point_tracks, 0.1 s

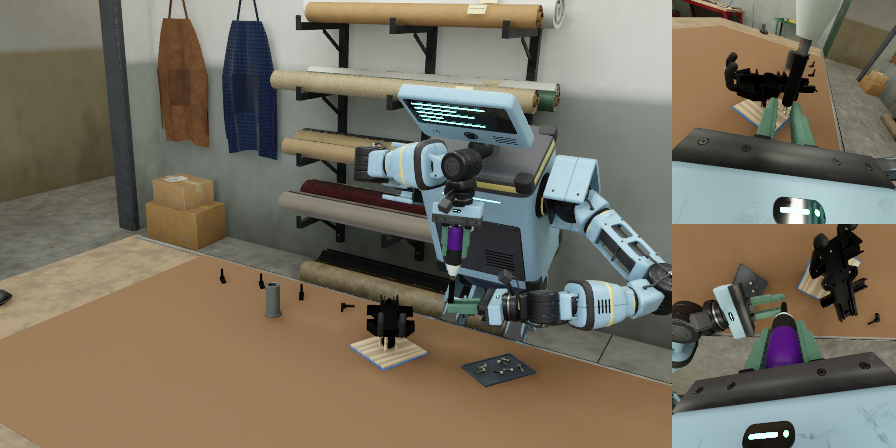R 279 64 1548, -2 95 32, -95 -11 29, 34. L 284 197 1588, -91 4 42, 39 -28 88, 18. Base. Camera 822, 2 -95 -31
0: (457.7, 201.3, 1.510)
1: (465.4, 251.8, 1.540)
2: (442.2, 248.9, 1.556)
10: (503.6, 305.5, 1.537)
11: (454.9, 301.9, 1.604)
12: (451.1, 308.2, 1.571)
base: (0.000, 0.000, 0.000)

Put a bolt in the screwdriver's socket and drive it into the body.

0: (458.0, 200.1, 1.509)
1: (458.4, 249.7, 1.544)
2: (449.7, 248.7, 1.550)
10: (506.3, 306.0, 1.535)
11: (457.4, 302.5, 1.602)
12: (453.7, 308.8, 1.569)
